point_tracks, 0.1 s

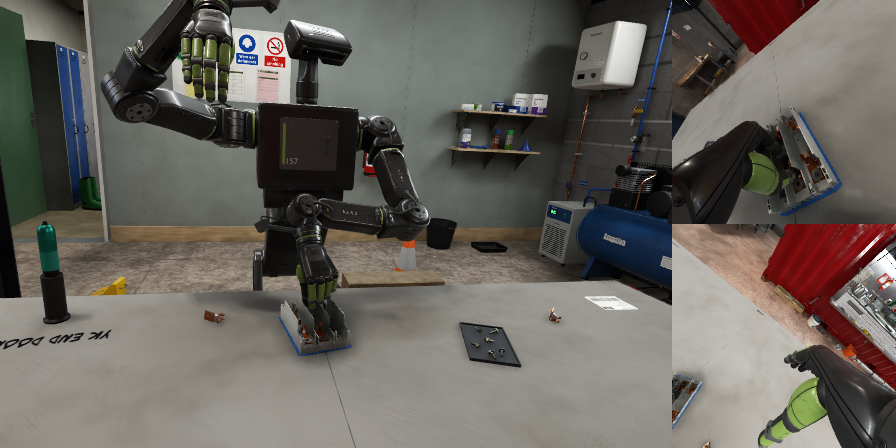R -192 -214 664, -6 96 26, 22 26 -94, 96, tips 15 -12 123, 21 106 124, 4 106 125, -13 107 122, -28 104 102. L -58 184 877, -6 96 26, -41 -26 87, 0, tips 15 -36 125, 16 -57 126, 7 -45 65, -10 -42 58, -21 -41 53. Base. Camera 441, 6 -97 -25
0: (218.1, 14.5, 0.633)
1: (221.2, 95.3, 0.718)
2: (217.2, 92.5, 0.609)
3: (0.015, -0.012, 0.123)
4: (0.021, 0.106, 0.124)
5: (0.004, 0.106, 0.125)
6: (-0.013, 0.107, 0.122)
7: (-0.028, 0.104, 0.102)
10: (310.9, 255.4, 0.846)
11: (306.8, 305.1, 0.886)
12: (310.0, 309.1, 0.868)
13: (0.015, -0.036, 0.125)
14: (0.016, -0.057, 0.126)
15: (0.007, -0.045, 0.065)
16: (-0.010, -0.042, 0.058)
17: (-0.021, -0.041, 0.053)
base: (0.000, 0.000, 0.000)

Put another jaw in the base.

10: (310.9, 255.4, 0.846)
11: (306.2, 304.3, 0.889)
12: (310.7, 309.9, 0.865)
13: (0.015, -0.029, 0.125)
14: (0.015, -0.064, 0.126)
15: (0.007, -0.045, 0.066)
16: (-0.011, -0.042, 0.058)
17: (-0.021, -0.040, 0.054)
